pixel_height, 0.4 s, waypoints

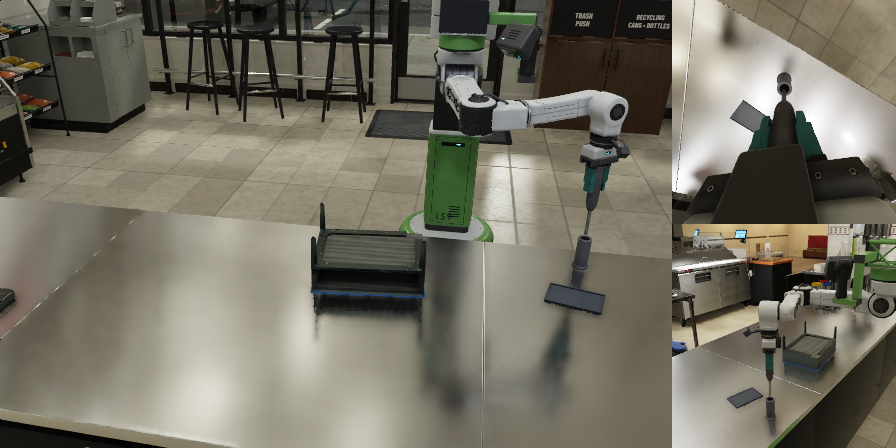R 720 708 1620, 0 100 -1, 90 0 43, 32. Base. Camera 965, 0 45 89, 100 1 0

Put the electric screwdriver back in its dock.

R591200213500500500490
